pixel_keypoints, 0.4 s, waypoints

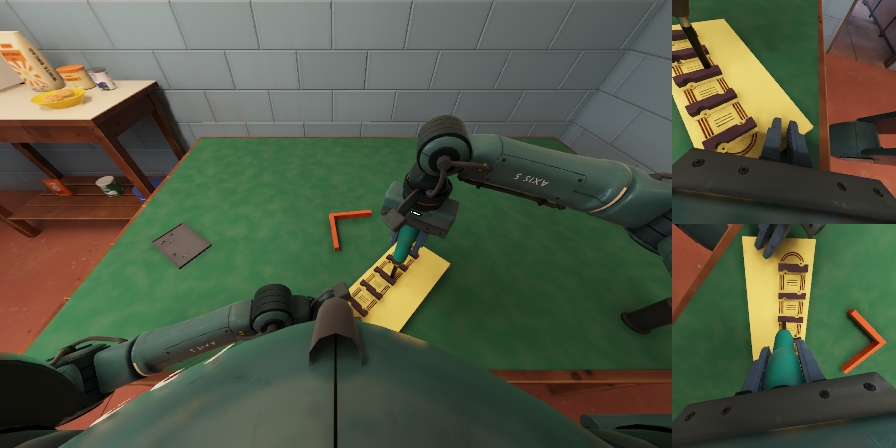R 138 38 448, 0 67 75, -86 -37 33, 35. L 61 223 457, 78 42 47, 0 74 -67, 10. Base. Head 0 48. Camera 516, 0 -67 -74

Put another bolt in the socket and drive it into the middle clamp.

R585459500573529511563523486 L481642505529676501528648509 B500500500 E499500
